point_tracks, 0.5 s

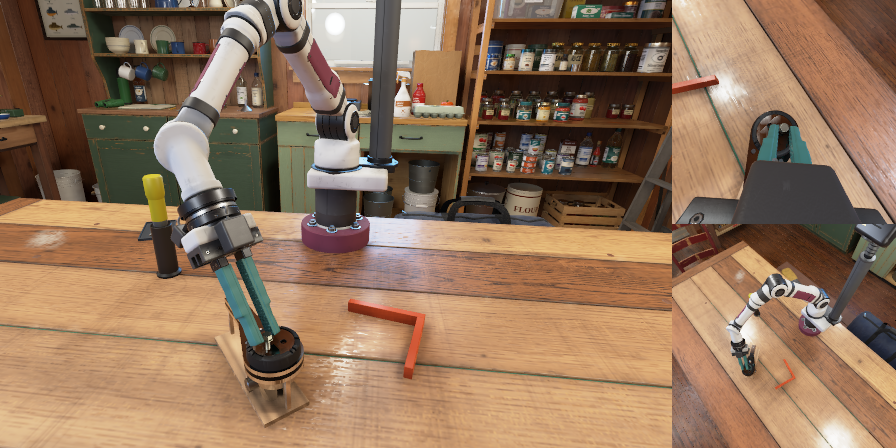R -88 127 450, 41 91 -4, -66 26 -70, 13. Camera 395, 1 -93 -38
0: (221.4, 237.3, 0.455)
1: (272.0, 322.8, 0.462)
2: (249.6, 335.7, 0.438)

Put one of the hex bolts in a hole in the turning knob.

0: (221.7, 238.8, 0.456)
1: (276.8, 321.4, 0.468)
2: (244.4, 340.1, 0.434)
